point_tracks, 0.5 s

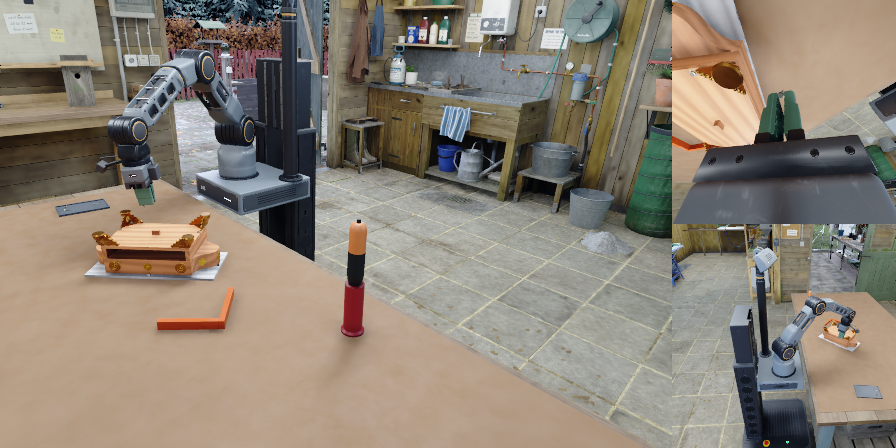R -508 -66 1200, 5 88 46, -8 -46 88, 6. Base. Camera 549, 3 -92 -39
0: (134.2, 155.6, 1.144)
1: (144.3, 200.3, 1.189)
2: (147.2, 196.3, 1.212)
base: (0.000, 0.000, 0.000)

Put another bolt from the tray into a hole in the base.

0: (177.0, 159.3, 1.083)
1: (172.9, 206.8, 1.116)
2: (172.3, 203.8, 1.133)
